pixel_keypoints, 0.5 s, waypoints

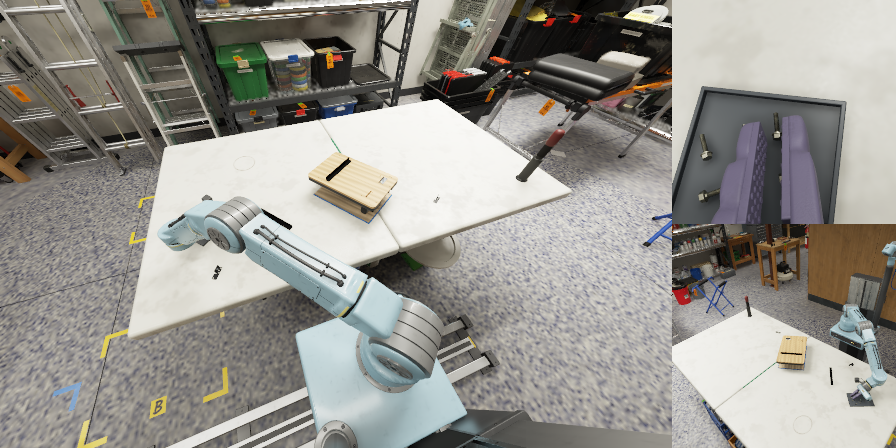R -445 -23 856, 14 -28 95, 99 13 -10, 11. Base. Camera 676, 0 -62 -78

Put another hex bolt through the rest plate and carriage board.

R361504502 B500500500
